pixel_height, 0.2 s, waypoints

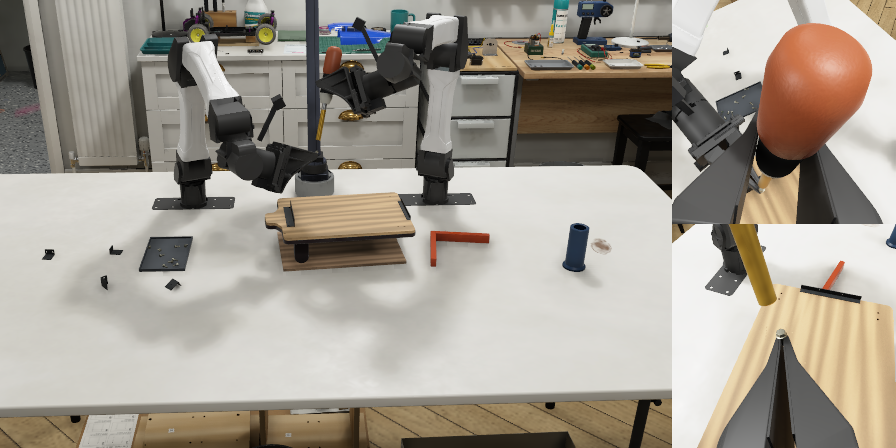R -47 620 1584, 85 38 36, 46 -20 -87, 2. L -23 484 1648, -89 41 18, 35 41 84, 30. Camera 835, 0 44 90, 100 0 0

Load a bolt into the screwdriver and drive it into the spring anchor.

R311154215500500500498 L323083351499500500490
